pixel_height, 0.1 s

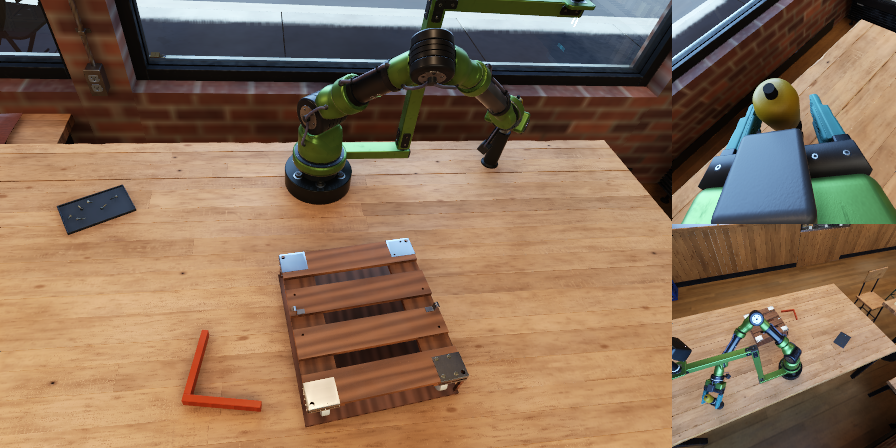R 512 643 980, 42 57 71, 86 -1 -51, 70. Camera 778, 6 74 67, 100 -8 0

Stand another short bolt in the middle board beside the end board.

R507119148
